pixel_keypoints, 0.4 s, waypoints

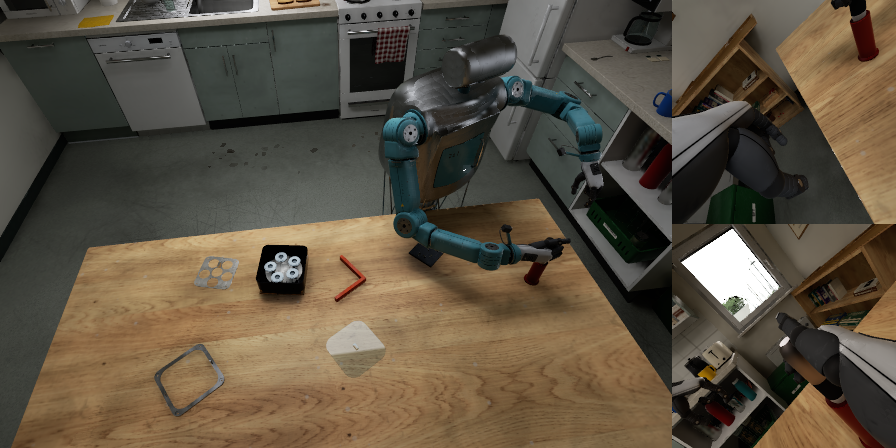R 681 45 1239, 68 -48 56, 74 49 -46, 0, tips 67 96 78, 22 53 92, 5 53 94. L 879 -95 1394, 3 67 75, -28 -71 65, 32, tips 15 -15 124, 15 -79 125, 6 -43 74. Base. Camera 1902, -3 -67 -75

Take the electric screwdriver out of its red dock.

R695550499707518500713523499t498500502i500496495m500495495 L757421500t500500500i500500500m500500500 B500500500
